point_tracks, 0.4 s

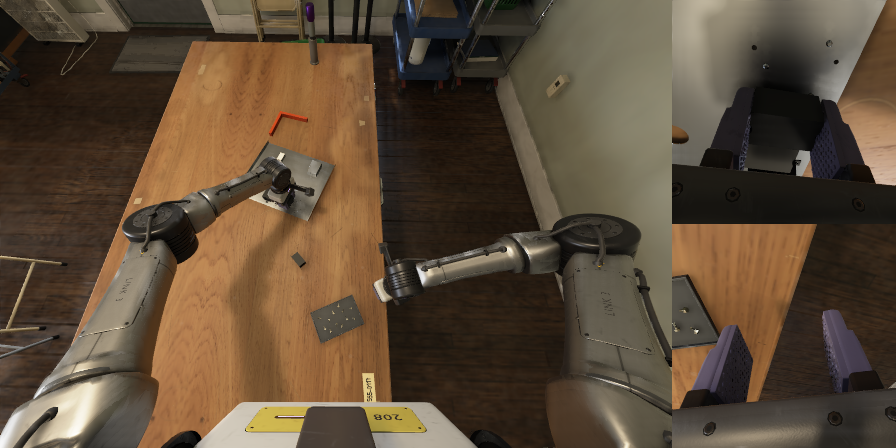R 152 188 657, 1 37 93, 91 -38 14, 56. L -184 -91 835, 0 37 93, -38 86 -34, 44. Base. Head 0 69. Camera 778, 0 -36 -93
0: (397.2, 282.1, 0.545)
1: (375.4, 292.7, 0.651)
2: (398.3, 281.8, 0.662)
10: (278.2, 181.4, 0.724)
11: (281.8, 205.9, 0.825)
12: (289.6, 191.7, 0.846)
base: (0.000, 0.000, 0.000)
head: (0.002, 1.200)

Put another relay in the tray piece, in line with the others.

0: (397.1, 282.1, 0.545)
1: (375.4, 292.7, 0.651)
2: (398.2, 281.8, 0.662)
10: (278.5, 181.7, 0.726)
11: (282.7, 204.9, 0.829)
12: (289.3, 193.0, 0.847)
